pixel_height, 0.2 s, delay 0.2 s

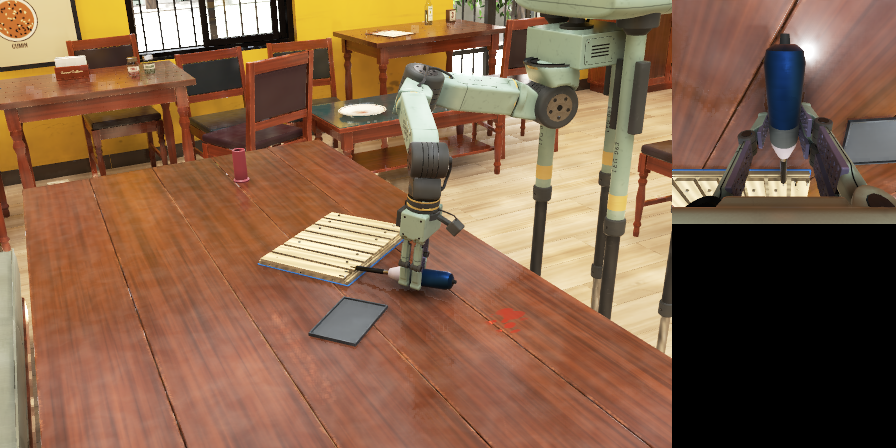R 129 656 1269, -9 99 5, -52 -1 -85, 37. Base. Camera 690, -2 39 92, 100 5 0

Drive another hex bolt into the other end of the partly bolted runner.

R413272034500500500483
